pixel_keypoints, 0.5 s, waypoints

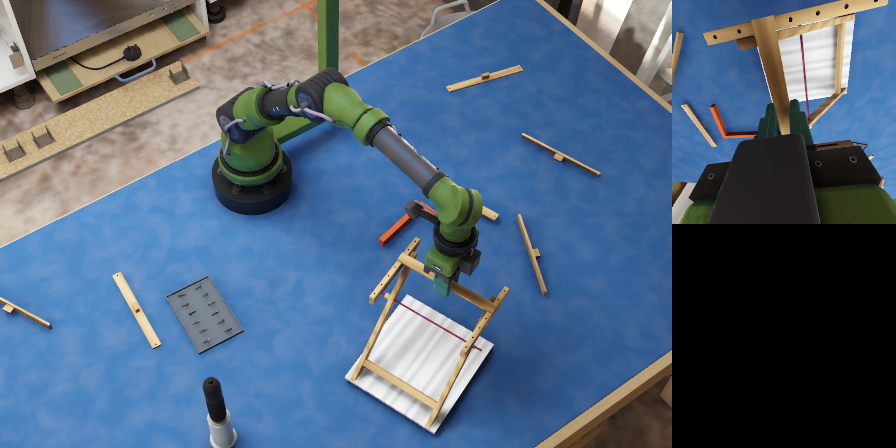R 190 101 1643, 0 58 81, -57 67 -48, 18. Camera 1605, 0 -59 -81

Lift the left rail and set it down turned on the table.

R603494497598548495597563498
